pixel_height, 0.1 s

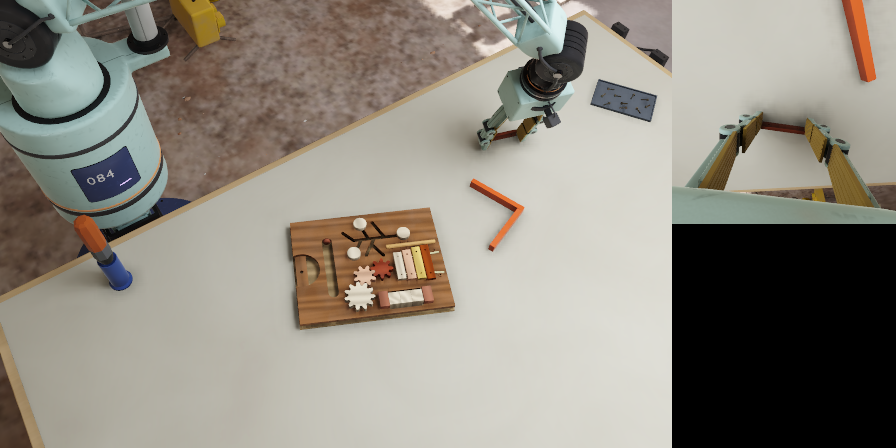R 386 1073 955, -6 96 26, -97 1 -26, 84. Base. Camera 1103, -1 83 55, 100 1 0

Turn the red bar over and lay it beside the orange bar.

R503135030500500500490 B500500500
